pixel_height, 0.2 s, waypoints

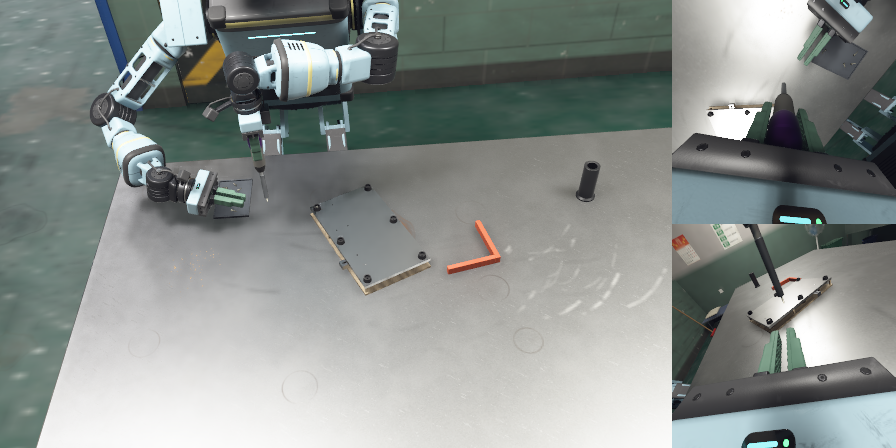R -334 1185 1279, 97 18 -17, -20 14 -97, 9. L -262 1006 1255, 0 100 0, -18 0 98, 34. Base. Camera 1287, -5 71 70, 100 8 0

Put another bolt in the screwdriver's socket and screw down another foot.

R238198099525506514501 L273154272500499500466 B500500500
